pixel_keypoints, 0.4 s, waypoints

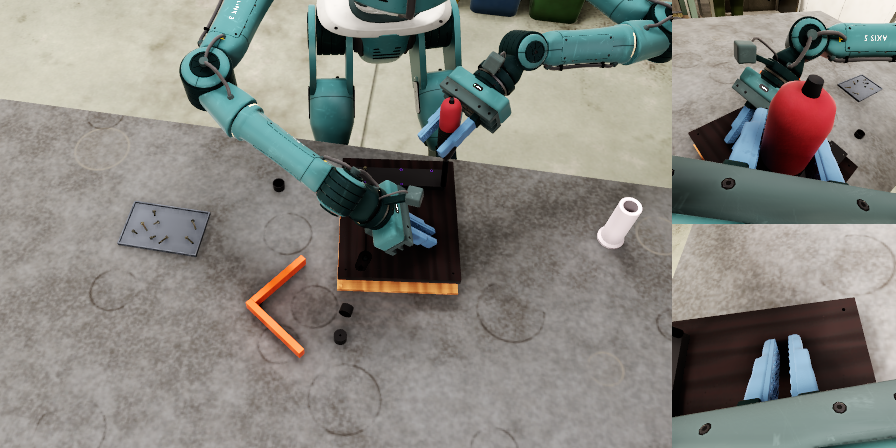R 158 21 1180, 72 34 60, 6 84 -55, 11. L 161 -134 1112, -70 72 -2, -64 -61 46, 34. Base. Camera 1830, 0 -54 -84

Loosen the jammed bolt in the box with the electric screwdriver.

R543481500589506500591528500 L649293496591364491604380501 B500500500
